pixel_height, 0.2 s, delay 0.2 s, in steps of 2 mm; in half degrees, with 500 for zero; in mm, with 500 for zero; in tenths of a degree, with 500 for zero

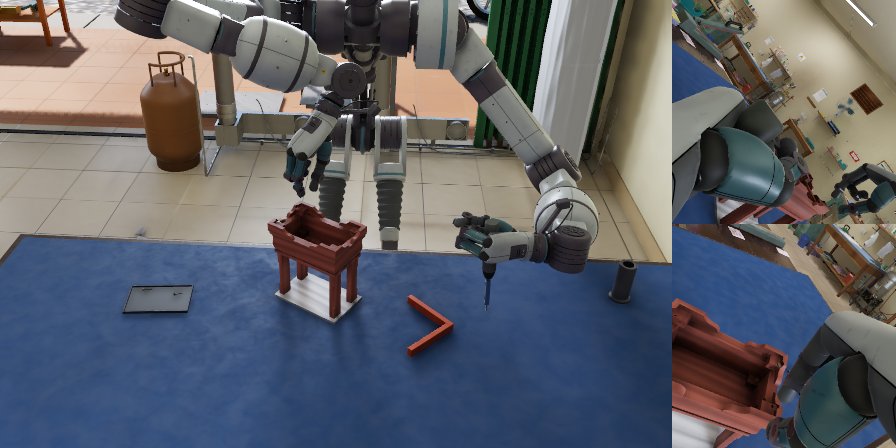R -64 796 1360, -8 100 -4, -70 -8 -71, 8, tips 21 38 153, 23 78 155, 8 54 93. L 252 818 1234, -82 -4 58, 57 7 82, 0, tips 46 -80 126, 30 -52 79, 8 -50 80. Base. Camera 1803, 0 55 83, 100 0 0

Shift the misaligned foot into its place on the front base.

R306186504500500500501t500500500i500501500m500500500 L452224493499500499500t499499499i500500501m500500500 B500500500
